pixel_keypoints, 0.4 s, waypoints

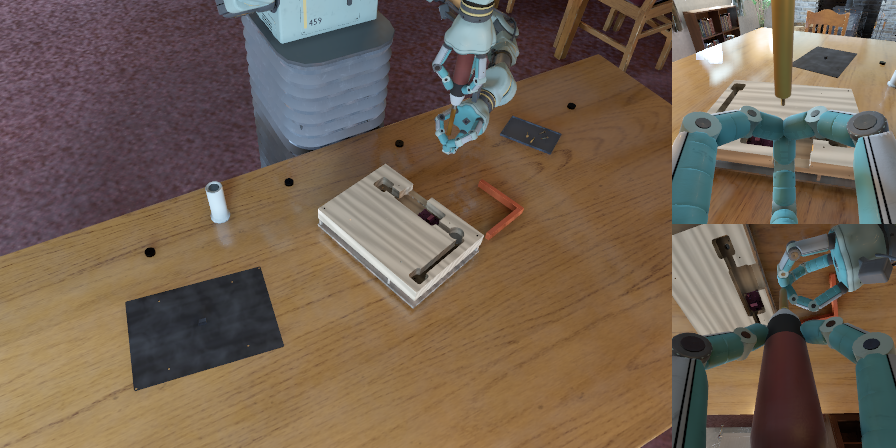R 255 -286 1086, 1 64 76, 100 4 -4, 26, tips 0 -22 145, 22 11 146, -14 9 143. L 250 -181 1217, -62 67 -40, -71 -70 -8, 0, tips 0 7 133, 6 -4 133, -7 -4 133. Base. Camera 1002, 1 -64 -77

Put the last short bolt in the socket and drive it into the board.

R636197488617280489632281489t498523487i471481479m525484481 L634335500604374500612387500t500494496i493504494m508504494 B500500500
